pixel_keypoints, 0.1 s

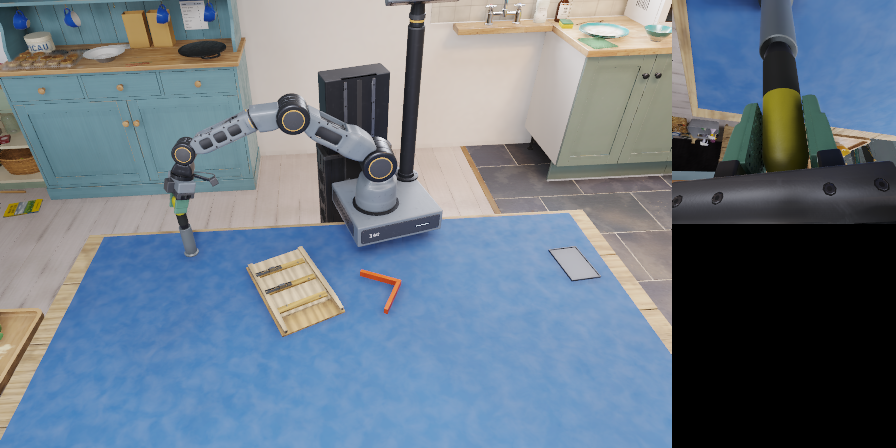R -497 -56 1551, -25 86 44, 57 50 -66, 32. Base. Camera 1085, -3 -79 -61

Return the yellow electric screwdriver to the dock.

R347422500339464504347481495 B500500500
